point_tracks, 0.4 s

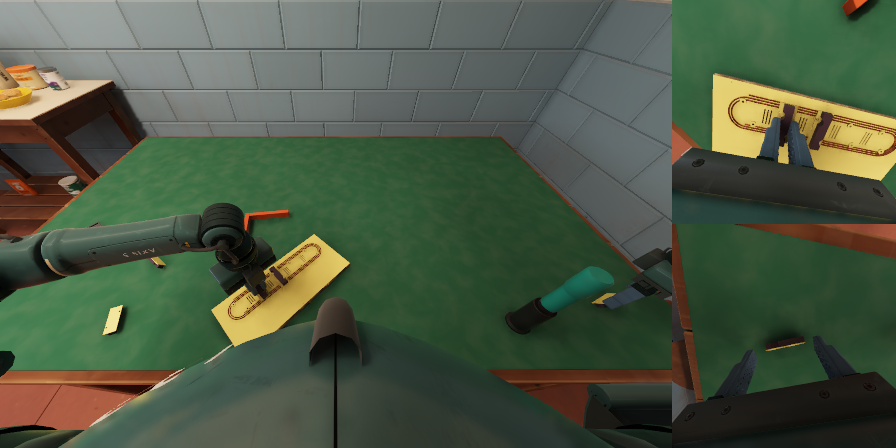R 636 156 493, 0 67 75, -92 29 -26, 78. L -180 144 514, 0 67 74, 69 -54 48, 12. Base. Head 0 48. Camera 516, 0 -67 -74
0: (688.1, 265.3, 0.404)
1: (636.8, 285.9, 0.506)
2: (610.4, 302.4, 0.480)
10: (240.0, 256.6, 0.425)
11: (262.4, 281.1, 0.522)
12: (250.4, 290.5, 0.507)
base: (0.000, 0.000, 0.000)
head: (-0.001, 0.836)

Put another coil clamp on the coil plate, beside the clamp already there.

10: (242.2, 258.3, 0.431)
11: (261.3, 284.0, 0.525)
12: (253.9, 289.8, 0.515)
head: (-0.004, 0.835)
